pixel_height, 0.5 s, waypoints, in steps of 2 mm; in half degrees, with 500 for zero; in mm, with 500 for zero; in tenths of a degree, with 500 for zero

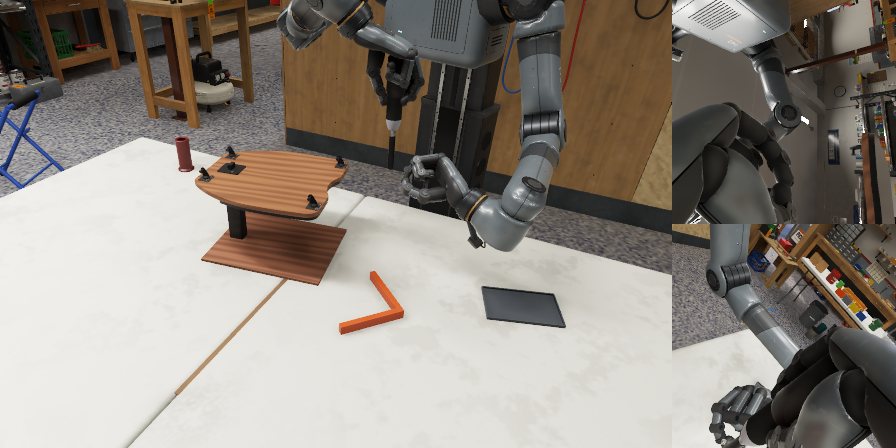R 113 264 851, 12 99 -4, 99 -12 -7, 20, tips 12 28 123, 25 65 124, 6 64 124, -14 43 56. L 139 424 843, -98 9 20, -11 57 -82, 0, tips 18 -40 107, 24 -51 109, 6 -44 67, -13 -42 59. Base. Camera 1406, 1 54 84, 100 -2 0

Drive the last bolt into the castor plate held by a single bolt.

R394095572500500500485t507535485i499487496m500483492r500500500 L395175492t502498499i500504498m500500500r500500500 B500500500
